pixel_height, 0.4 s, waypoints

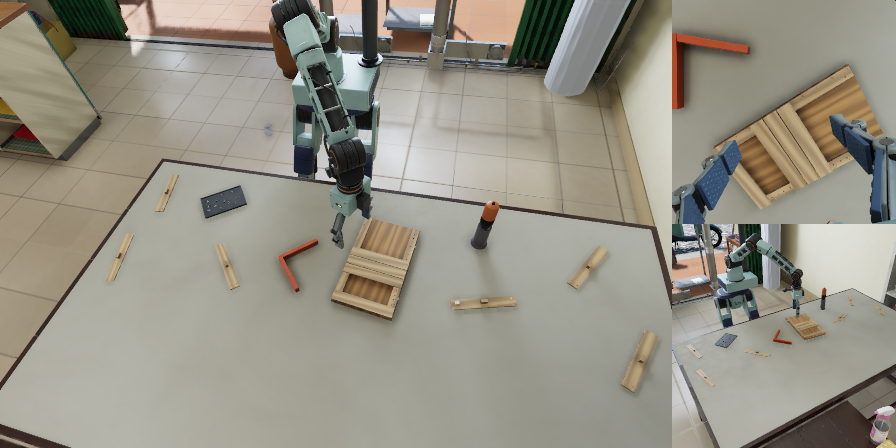R -20 883 647, 0 100 1, 62 -1 79, 112. Base. Camera 1025, -6 80 60, 100 8 0

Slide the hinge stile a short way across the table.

R372256076499468500500
